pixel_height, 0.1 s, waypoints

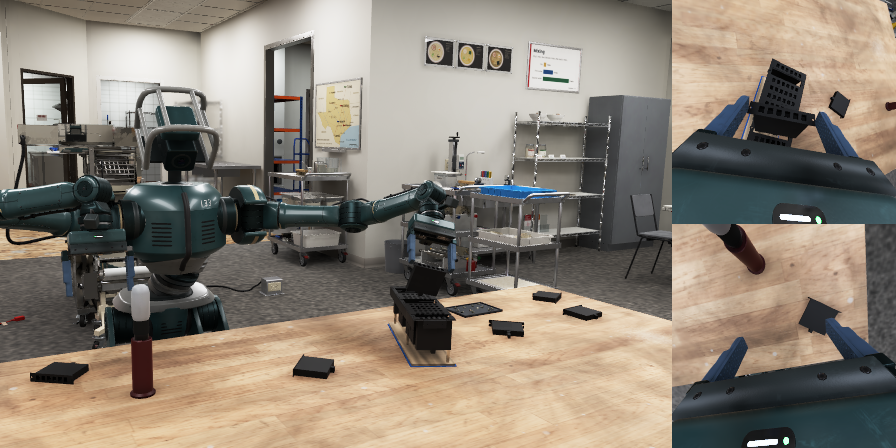R -489 320 1231, 13 97 -22, -87 0 -50, 110. L 240 293 1436, -7 73 -68, -96 -23 -15, 93. Base. Camera 502, 0 14 99, 100 -2 0

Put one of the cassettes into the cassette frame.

R099288181 L431262207500501500487 B500500500
